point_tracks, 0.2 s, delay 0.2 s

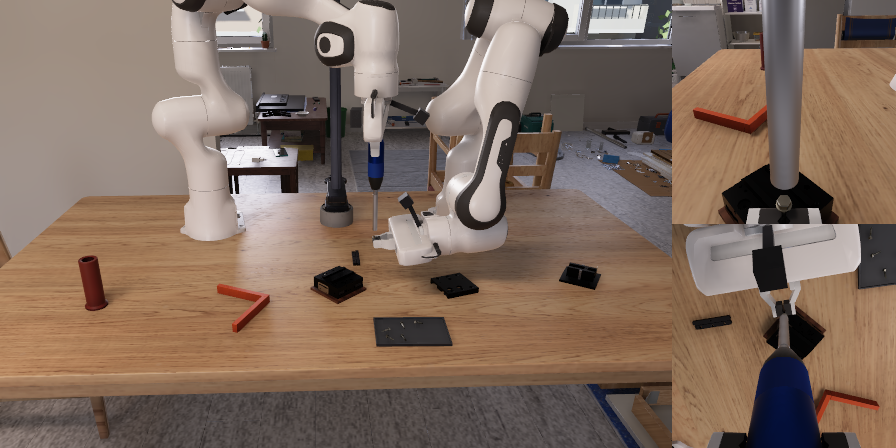R 84 -161 1161, 2 92 38, -14 38 -92, 35. L 95 40 1244, -100 9 0, -3 -38 93, 2. Camera 631, 0 -92 -38
0: (375.4, 88.4, 1.115)
1: (375.9, 143.2, 1.186)
2: (374.1, 149.7, 1.136)
10: (430.3, 235.9, 1.243)
11: (376.7, 238.6, 1.254)
12: (377.7, 242.7, 1.233)

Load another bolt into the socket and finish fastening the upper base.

0: (374.4, 93.1, 1.119)
1: (374.4, 149.5, 1.174)
2: (373.8, 152.0, 1.156)
10: (430.3, 235.8, 1.243)
11: (376.7, 238.4, 1.255)
12: (377.9, 242.9, 1.232)
